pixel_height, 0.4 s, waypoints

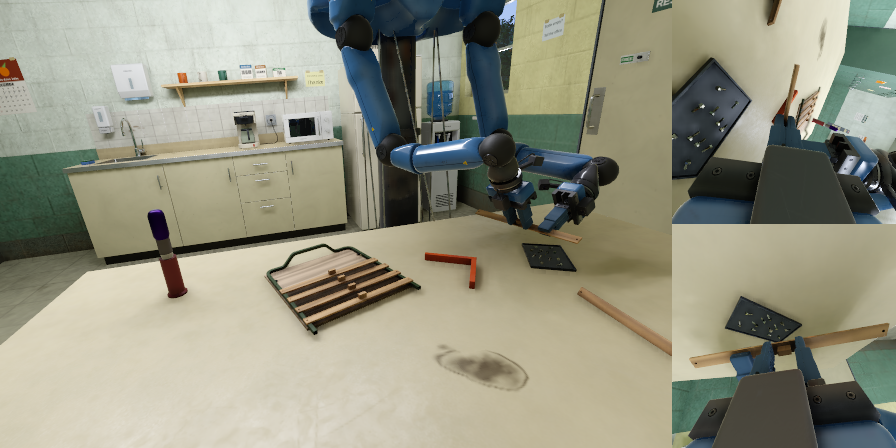R 455 305 784, 45 87 23, -44 -1 90, 32. L 495 313 734, -77 50 -39, -45 -86 -22, 3. Base. Camera 412, -3 33 94, 100 8 0

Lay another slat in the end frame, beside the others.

R519220106500499500468 L546228098501499500497 B500500500
